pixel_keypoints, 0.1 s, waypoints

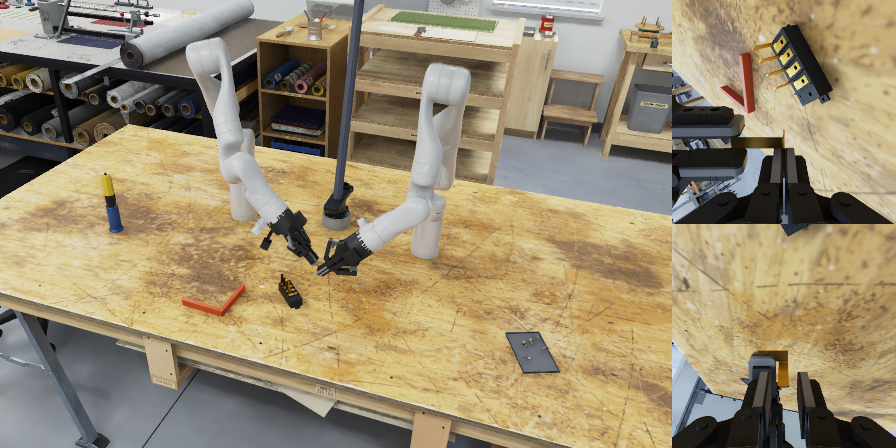R -71 87 1596, 61 76 23, 11 -37 92, 19. L -31 124 1586, -78 54 31, 61 76 22, 1. Camera 1078, 3 -85 -53

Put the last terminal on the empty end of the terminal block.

R446496501473547506474543495 L522531500489568499487563500
